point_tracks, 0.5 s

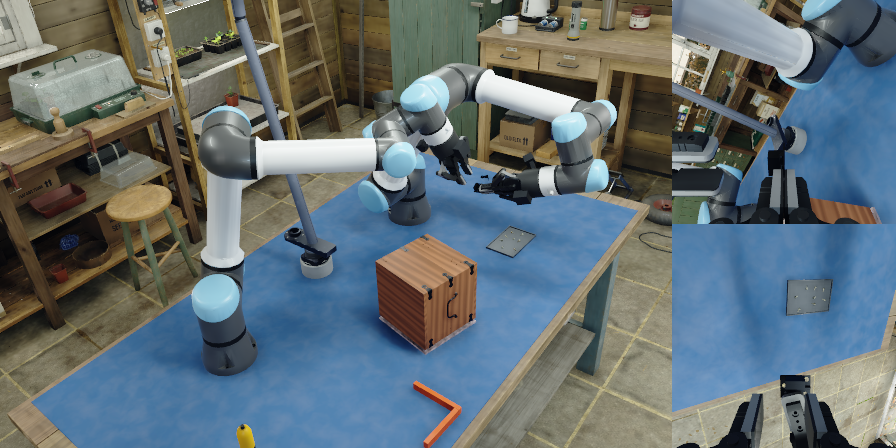R 335 -135 1653, 52 59 62, 53 -79 30, 28. L 411 -95 1672, -77 7 64, 56 55 61, 0. Camera 1183, -10 -84 -54
0: (443.1, 141.7, 1.578)
1: (457.3, 178.9, 1.646)
2: (465.9, 165.0, 1.661)
10: (531.7, 182.4, 1.596)
11: (489.9, 189.8, 1.679)
12: (486.7, 185.3, 1.666)

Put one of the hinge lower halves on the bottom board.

0: (449.3, 149.9, 1.600)
1: (463.9, 185.8, 1.667)
2: (472.1, 171.7, 1.682)
10: (531.1, 183.8, 1.594)
11: (488.8, 190.3, 1.675)
12: (485.9, 185.8, 1.662)
